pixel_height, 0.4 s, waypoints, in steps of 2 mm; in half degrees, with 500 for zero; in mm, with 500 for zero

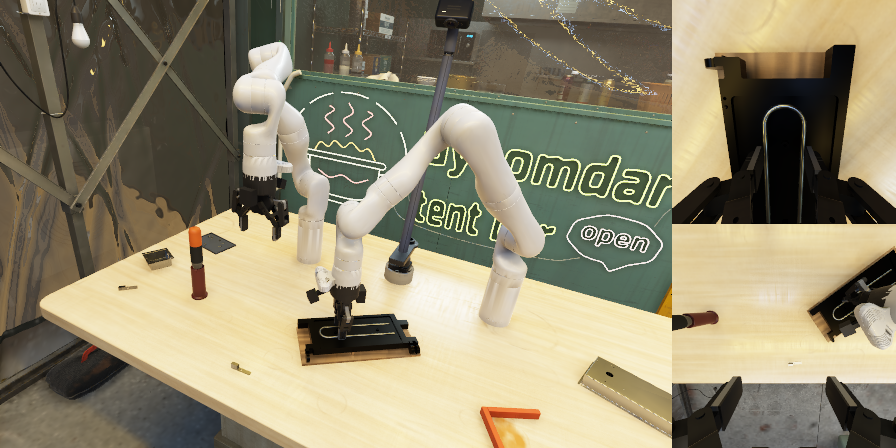R -149 414 834, 0 100 0, 90 0 -43, 85. L 68 668 817, 0 100 0, -19 0 98, 44. Camera 1484, 3 42 91, 100 -8 0

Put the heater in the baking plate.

R259230535 L339325406500500500491
